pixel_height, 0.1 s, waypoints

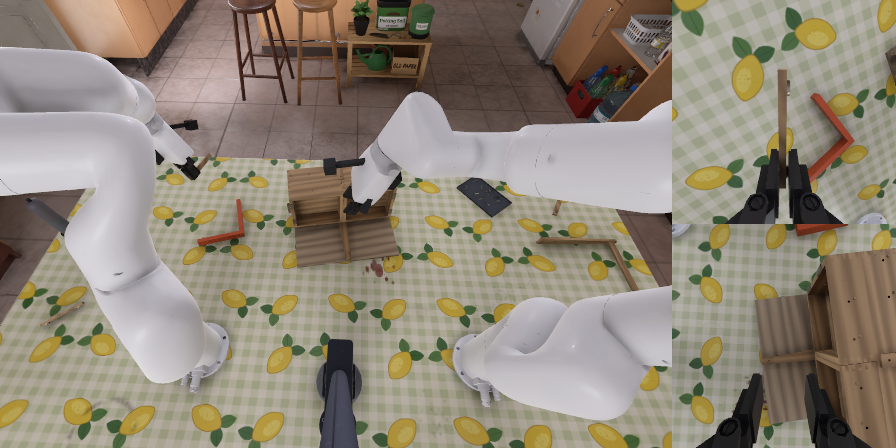R 40 571 447, -40 92 2, -1 -2 100, 37. L -412 647 612, 27 96 -1, 86 -25 -45, 7. Camera 796, 0 83 55, 100 0 0

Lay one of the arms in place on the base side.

R355177265473554516495 L210167174496493490493
